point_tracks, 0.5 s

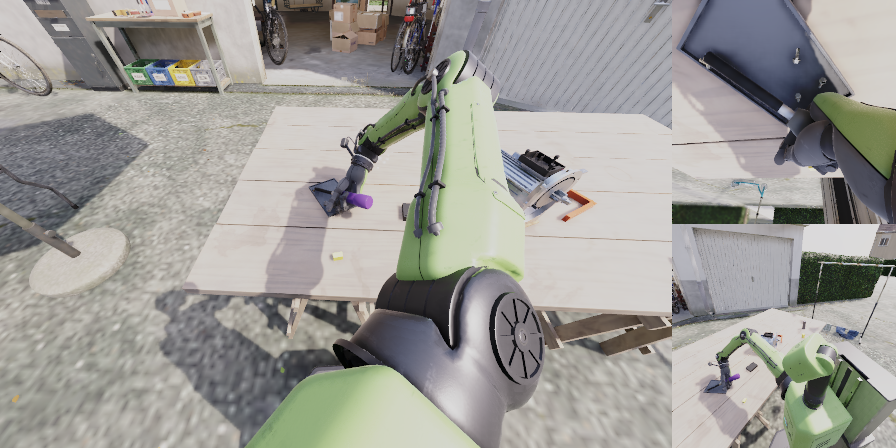R -24 -52 613, -71 55 -44, 19 75 63, 0, tips 10 57 120, 19 43 118, 5 46 75, -9 35 63. Base. Head -48 50. Camera 488, 0 -64 -77
0: (355.5, 183.6, 0.666)
1: (325.3, 201.2, 0.607)
2: (326.9, 207.1, 0.619)
3: (0.010, 0.057, 0.120)
4: (0.019, 0.043, 0.118)
5: (0.005, 0.046, 0.075)
6: (-0.009, 0.035, 0.063)
base: (0.000, 0.000, 0.000)
head: (-0.838, 0.871)

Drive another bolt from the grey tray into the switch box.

0: (354.4, 184.0, 0.664)
1: (323.8, 201.8, 0.605)
2: (325.4, 207.7, 0.618)
3: (0.022, 0.083, 0.105)
4: (0.021, 0.034, 0.113)
5: (0.006, 0.045, 0.072)
6: (-0.009, 0.037, 0.061)
head: (-0.836, 0.872)
